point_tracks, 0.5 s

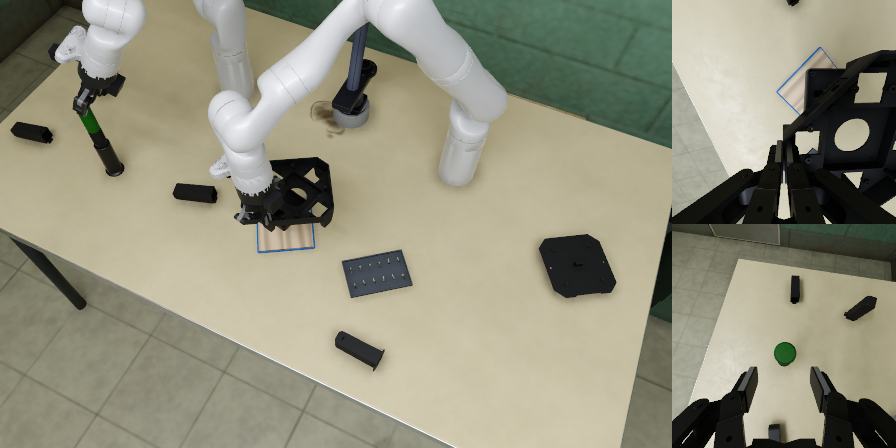R -543 -276 1280, -49 33 81, 27 -82 50, 58. L -149 -18 1205, 4 47 88, 63 -69 35, 2. Camera 1987, 1 -52 -85
0: (97.2, 67.9, 1.183)
1: (80.0, 110.5, 1.261)
2: (96.9, 85.2, 1.300)
10: (254.2, 183.3, 1.099)
11: (266.9, 210.6, 1.208)
12: (259.8, 217.7, 1.201)

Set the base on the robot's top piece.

0: (97.2, 67.9, 1.184)
1: (80.0, 110.5, 1.261)
2: (96.9, 85.2, 1.300)
10: (239.7, 185.2, 1.156)
11: (252.8, 211.4, 1.265)
12: (246.5, 217.7, 1.258)
